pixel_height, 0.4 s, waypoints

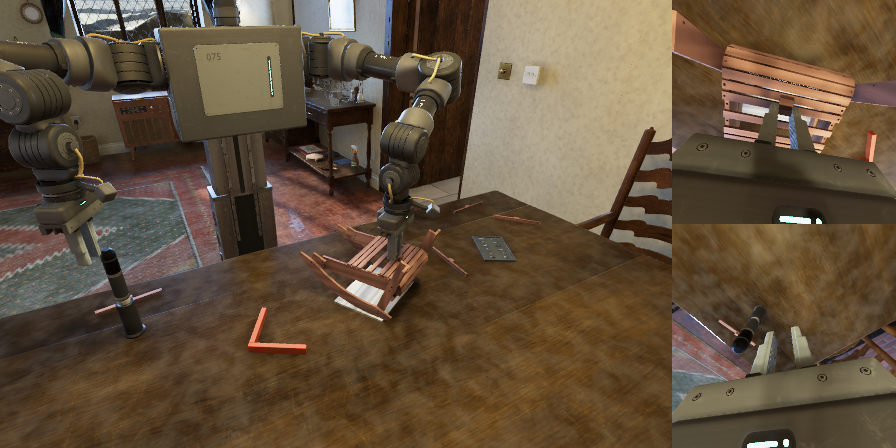R -473 374 600, 0 100 0, 3 0 -100, 22. L 139 515 811, 0 100 0, -55 0 -84, 17. Base. Camera 657, -1 47 88, 100 2 0

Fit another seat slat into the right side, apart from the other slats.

L393252140500500500515
